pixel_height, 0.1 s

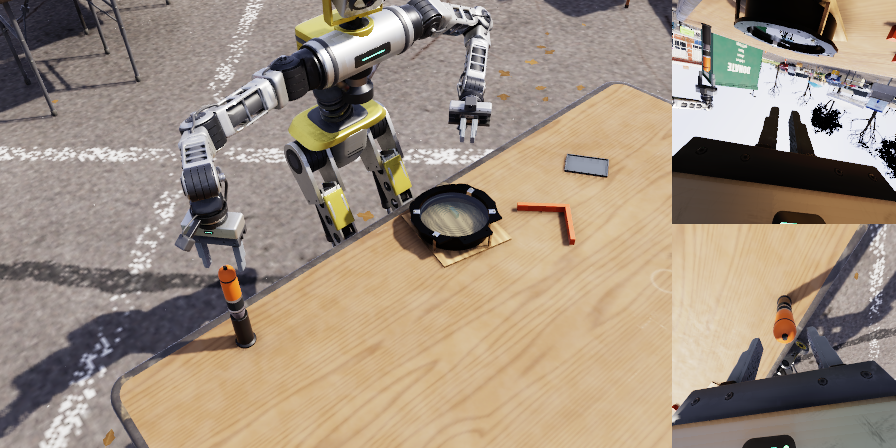R -298 931 896, 0 100 -1, -98 1 21, 62. L 267 1025 1394, -21 10 -97, 98 1 -21, 15. Base. Camera 1188, -5 68 73, 100 8 0

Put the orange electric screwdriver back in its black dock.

R222257270500500500500 L466136163500500500500 B500500500
